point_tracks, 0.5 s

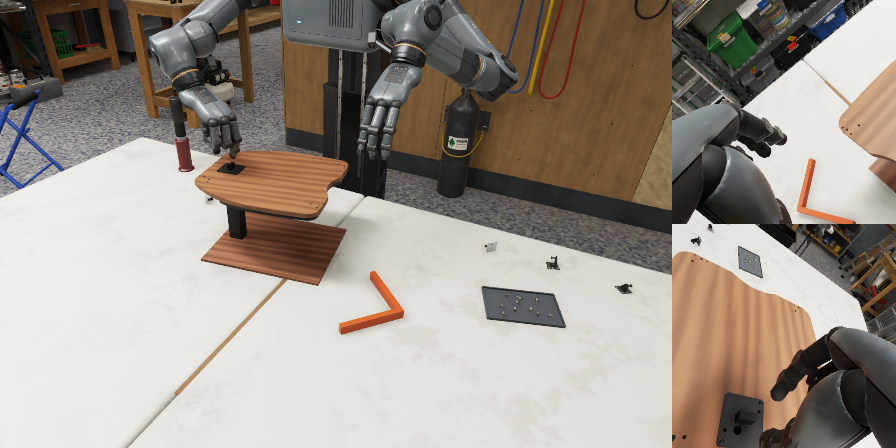R -241 -157 1004, -1 84 54, 77 35 -54, 14, tips 17 25 124, 25 67 125, 6 44 75, -13 40 66. L 84 -162 891, -3 84 54, 46 -47 75, 96, tips 17 13 122, 29 -106 123, 6 -107 125, -18 -107 121. Base. Camera 1406, 2 -84 -54
0: (214.5, 93.6, 0.940)
1: (216.9, 147.3, 1.014)
2: (227.0, 151.5, 0.995)
3: (0.017, 0.025, 0.124)
4: (0.025, 0.067, 0.125)
5: (0.006, 0.044, 0.075)
6: (-0.013, 0.040, 0.066)
10: (384.7, 72.9, 0.826)
11: (390.7, 127.4, 0.935)
12: (367.1, 148.0, 0.847)
13: (0.017, 0.013, 0.122)
14: (0.029, -0.106, 0.123)
15: (0.006, -0.107, 0.125)
16: (-0.018, -0.107, 0.121)
base: (0.000, 0.000, 0.000)

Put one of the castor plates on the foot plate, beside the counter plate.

0: (194.5, 79.9, 0.954)
1: (199.2, 133.7, 1.029)
2: (206.6, 138.1, 1.008)
5: (0.006, 0.044, 0.074)
6: (-0.013, 0.040, 0.067)
10: (384.6, 72.9, 0.826)
11: (390.7, 127.4, 0.935)
12: (367.0, 148.0, 0.847)
